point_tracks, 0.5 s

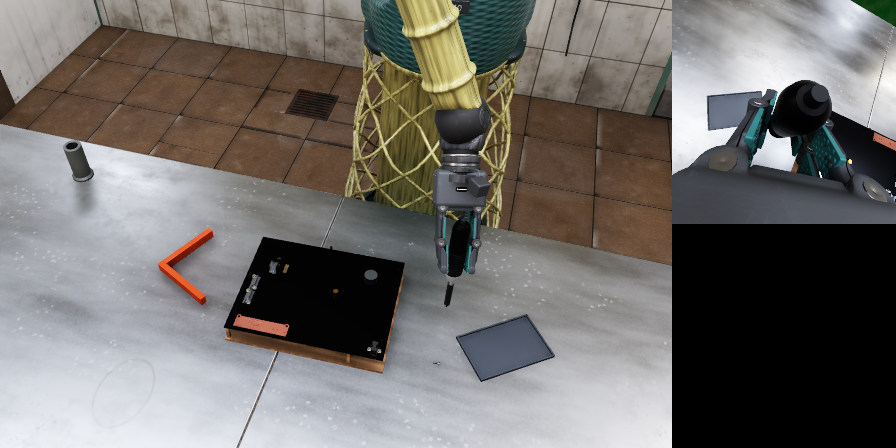R 197 59 1051, -2 99 12, -100 -3 6, 29. Base. Camera 1762, 0 -69 -73
0: (458.4, 185.8, 1.037)
1: (470.4, 259.6, 1.049)
2: (440.1, 258.7, 1.052)
base: (0.000, 0.000, 0.000)

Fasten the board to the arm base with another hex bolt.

0: (397.6, 180.2, 1.011)
1: (394.1, 255.8, 1.025)
2: (381.7, 254.0, 1.028)
